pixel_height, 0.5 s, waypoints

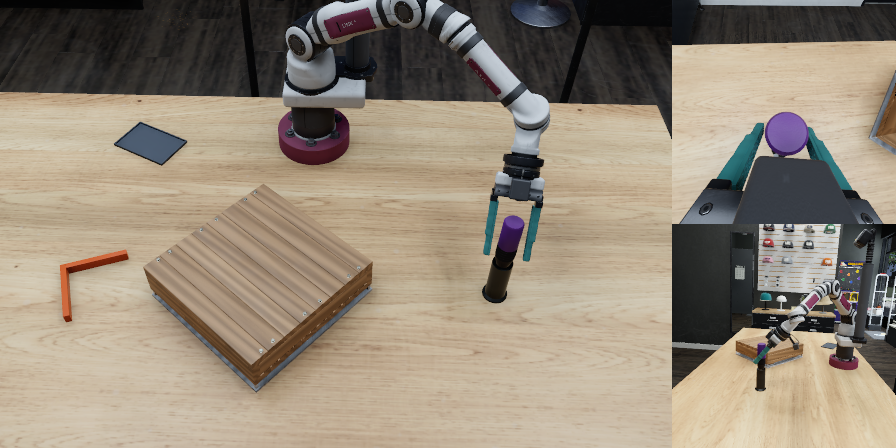R 297 938 779, -13 79 -60, -98 0 22, 58. Camera 1080, -1 74 67, 100 1 0

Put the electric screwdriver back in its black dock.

R512220188500500500500
